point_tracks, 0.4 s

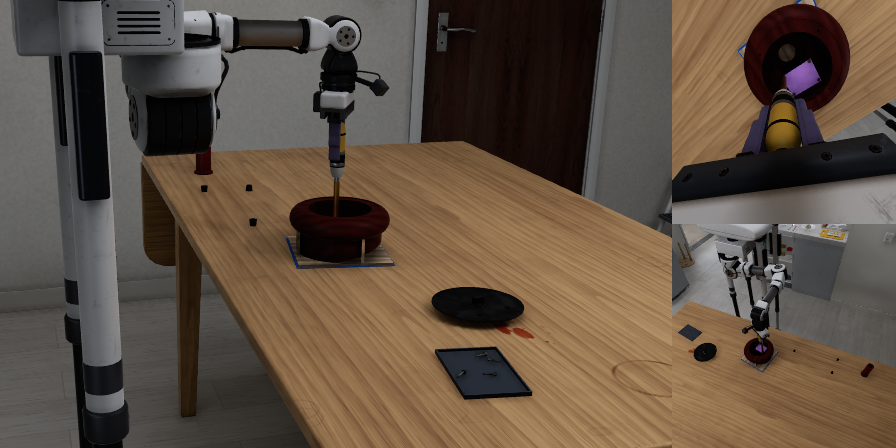R 0 -139 1806, -3 96 29, -18 28 -94, 29. Base. Camera 1347, 3 -96 -29
0: (337.3, 88.8, 1.771)
1: (337.4, 148.3, 1.829)
2: (332.8, 153.7, 1.783)
base: (0.000, 0.000, 0.000)

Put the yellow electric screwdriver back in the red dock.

0: (337.2, 91.4, 1.773)
1: (337.1, 151.4, 1.826)
2: (333.7, 155.5, 1.791)
